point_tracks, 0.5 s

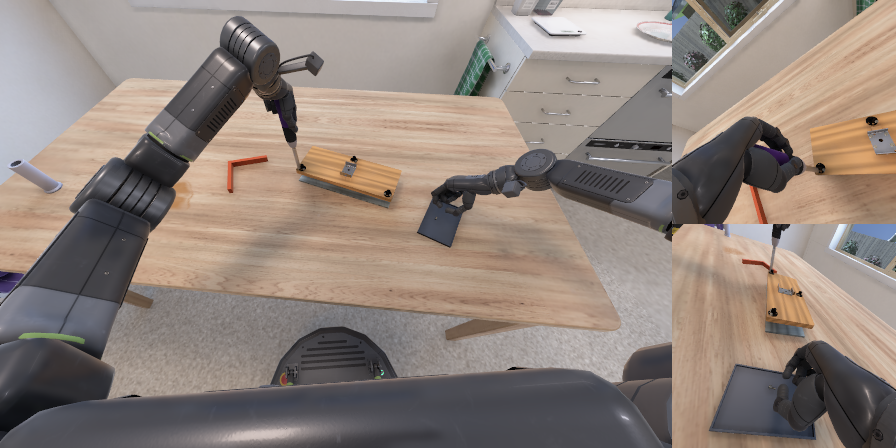R 305 -39 649, -24 69 69, -71 -61 36, 2, tips 18 35 106, 18 59 108, 6 44 74, -10 40 66, -21 39 60. L -121 -255 590, 3 57 82, 2 82 -57, 9, tips 30 -37 121, 24 -60 124, 5 -63 124, -11 -42 56, -22 -42 51. Base. Head -3 53. Camera 561, 0 -54 -84
0: (468.1, 174.6, 0.567)
1: (444.4, 211.6, 0.645)
2: (437.9, 207.2, 0.653)
3: (0.018, 0.035, 0.106)
4: (0.018, 0.059, 0.108)
5: (0.006, 0.044, 0.074)
6: (-0.010, 0.040, 0.066)
7: (-0.021, 0.039, 0.060)
10: (277.9, 74.0, 0.491)
11: (288.2, 128.4, 0.581)
12: (289.2, 122.0, 0.598)
13: (0.030, -0.037, 0.121)
14: (0.024, -0.060, 0.124)
15: (0.005, -0.063, 0.124)
16: (-0.011, -0.042, 0.056)
17: (-0.022, -0.042, 0.051)
base: (0.000, 0.000, 0.000)
head: (-0.059, 0.922)

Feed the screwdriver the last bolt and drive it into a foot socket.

0: (467.9, 174.4, 0.567)
1: (444.3, 211.5, 0.646)
2: (437.7, 207.1, 0.654)
7: (-0.021, 0.039, 0.059)
10: (277.9, 74.1, 0.492)
11: (287.4, 127.8, 0.583)
12: (288.1, 123.5, 0.595)
13: (0.019, -0.050, 0.116)
14: (0.022, -0.051, 0.121)
15: (0.005, -0.054, 0.120)
16: (-0.010, -0.043, 0.056)
